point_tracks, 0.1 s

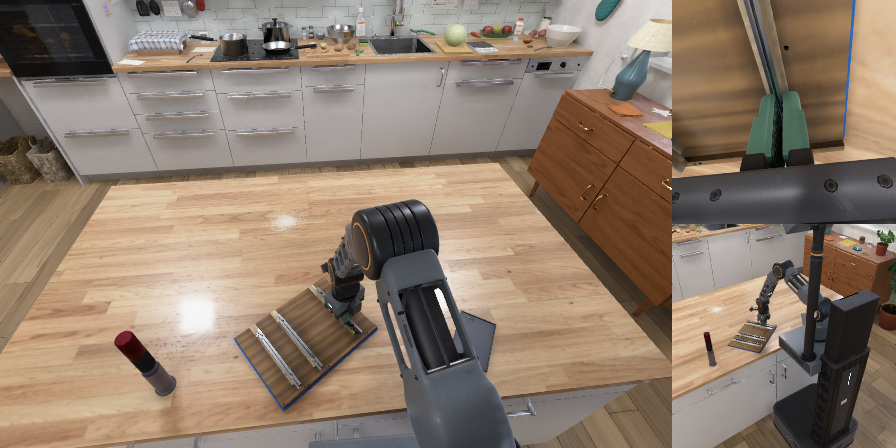R 22 246 897, 0 74 68, 76 -44 48, 4. Base. Camera 829, 0 -73 -68
0: (344.0, 286.2, 0.816)
1: (339.8, 315.2, 0.891)
2: (346.4, 310.2, 0.903)
base: (0.000, 0.000, 0.000)

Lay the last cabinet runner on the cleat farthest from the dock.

0: (343.8, 286.5, 0.818)
1: (340.2, 315.0, 0.894)
2: (345.6, 310.8, 0.904)
